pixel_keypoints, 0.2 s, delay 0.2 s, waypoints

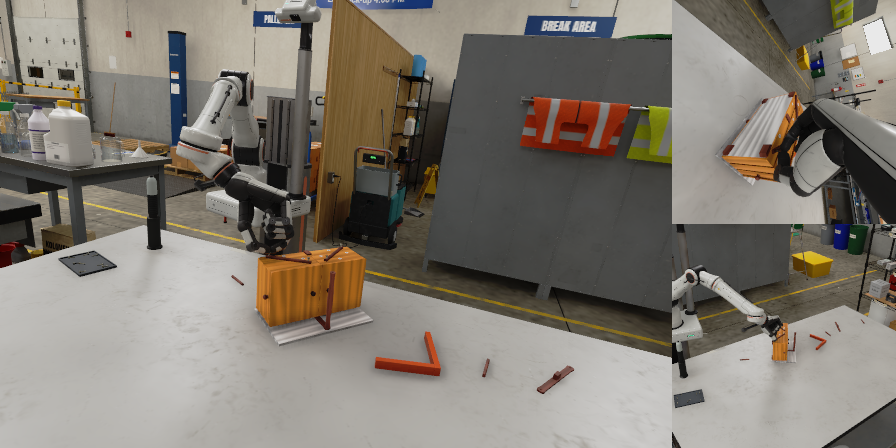R -150 70 888, 19 97 -17, 85 -8 52, 0, tips 24 55 155, 26 76 157, 9 62 101, -14 58 89, -30 56 81. Base. Camera 503, 10 -95 -30

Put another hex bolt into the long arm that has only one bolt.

R425473514431544500439543500t500502499i500499500m500500500r501500501l500500500 B500500500
